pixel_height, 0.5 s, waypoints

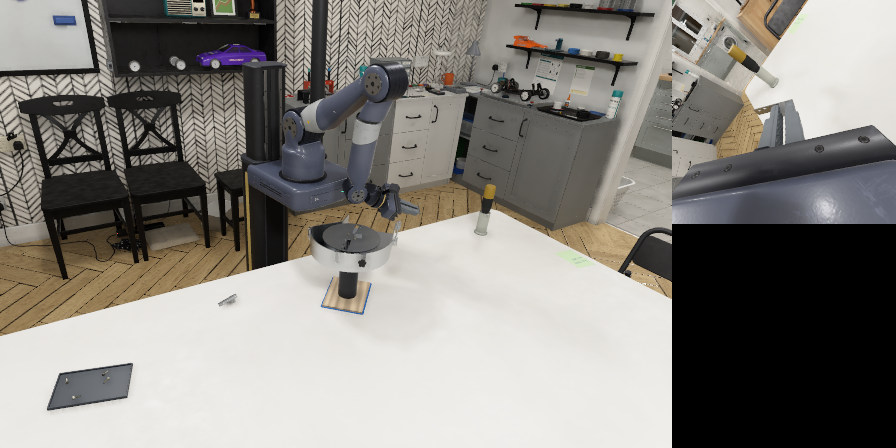R 286 625 1316, 89 38 24, 6 42 -90, 7. Base. Camera 776, 2 46 89, 100 -5 0

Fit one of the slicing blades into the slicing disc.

R409185250526458508494
